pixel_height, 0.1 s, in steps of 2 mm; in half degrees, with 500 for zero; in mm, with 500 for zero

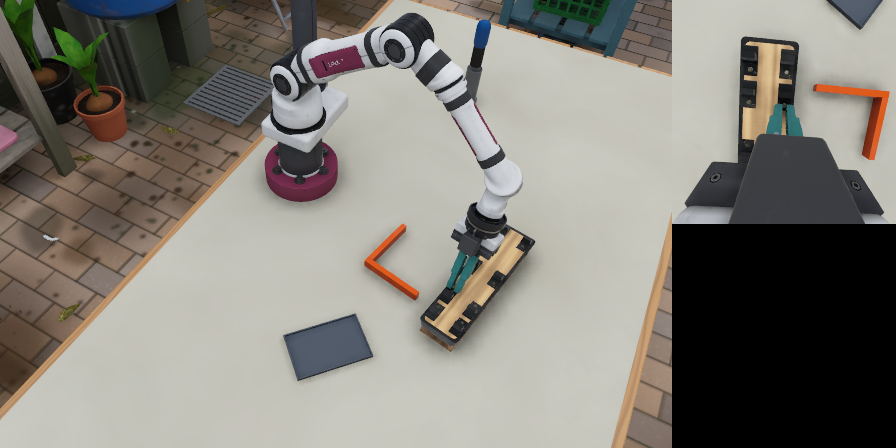R 237 946 620, -21 95 -25, -76 0 65, 5. Camera 1764, 0 78 63, 100 -1 0

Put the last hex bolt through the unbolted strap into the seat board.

R455284409
